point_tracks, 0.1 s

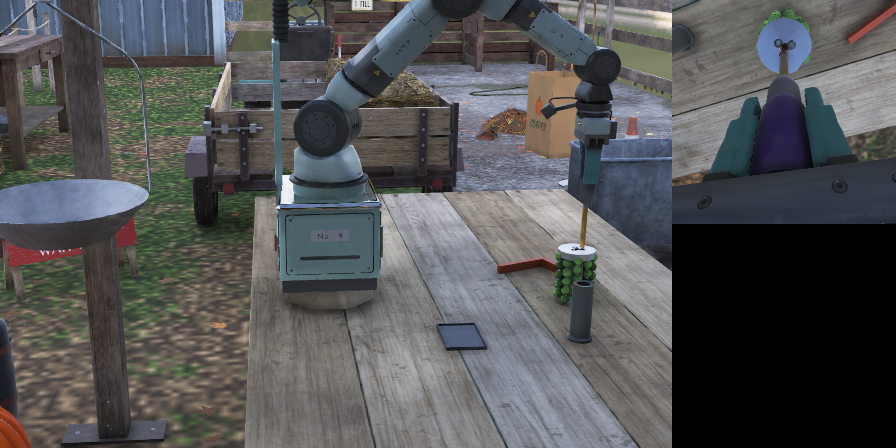R 515 -99 1798, 1 96 29, 5 -29 96, 35. Camera 694, 0 -96 -28
0: (591.9, 116.2, 1.764)
1: (590.5, 177.8, 1.772)
2: (584.4, 171.5, 1.824)

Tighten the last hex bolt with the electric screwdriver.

0: (591.3, 119.2, 1.765)
1: (589.3, 180.1, 1.778)
2: (584.3, 174.9, 1.821)
